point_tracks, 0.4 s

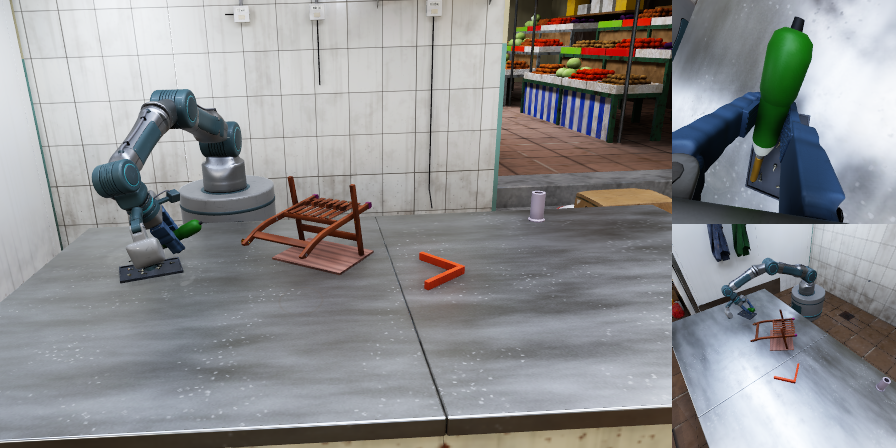R -396 56 1345, 31 62 72, 26 68 -69, 25. Base. Camera 534, -3 -95 -32
0: (149.0, 215.0, 1.258)
1: (175.5, 239.1, 1.361)
2: (176.5, 251.9, 1.329)
base: (0.000, 0.000, 0.000)

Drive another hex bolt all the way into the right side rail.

0: (150.3, 200.3, 1.247)
1: (177.4, 229.2, 1.340)
2: (177.9, 234.8, 1.326)
